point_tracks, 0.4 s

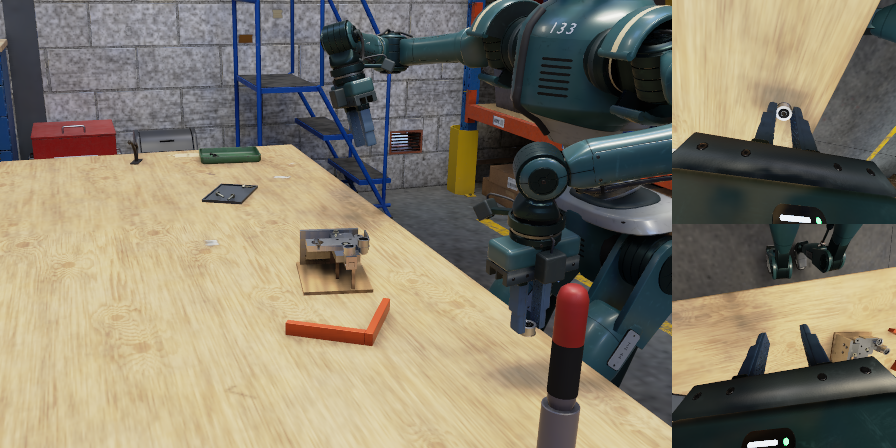R 59 -171 1551, 25 95 19, 38 8 -92, 44. L 254 127 1008, 3 92 40, 92 -18 35, 21. Base. Camera 1267, 1 -95 -31
0: (349.3, 81.1, 1.529)
1: (357.4, 139.5, 1.581)
2: (370.3, 138.8, 1.522)
10: (533.9, 236.7, 0.960)
11: (539.6, 315.5, 1.015)
12: (514.1, 322.5, 1.001)
base: (0.000, 0.000, 0.000)

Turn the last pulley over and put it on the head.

0: (334.1, 86.8, 1.506)
1: (362.4, 142.3, 1.534)
2: (364.7, 136.9, 1.470)
10: (487.2, 208.9, 0.990)
11: (490.0, 266.5, 1.077)
12: (480.4, 274.2, 1.070)
